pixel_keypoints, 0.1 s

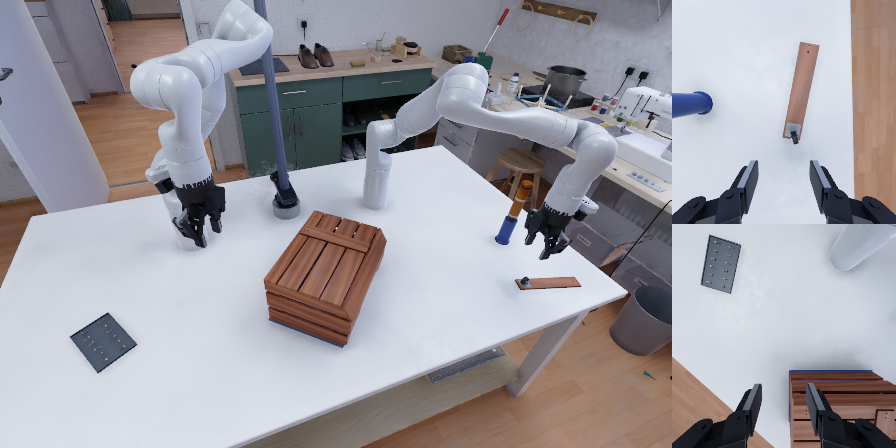R -280 16 768, -2 77 64, 37 -59 72, 47. L 561 61 977, -3 76 65, 25 63 -73, 54. Camera 807, 3 -77 -64

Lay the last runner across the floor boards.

R348439491351523491371495492 L731495507719558506703530507
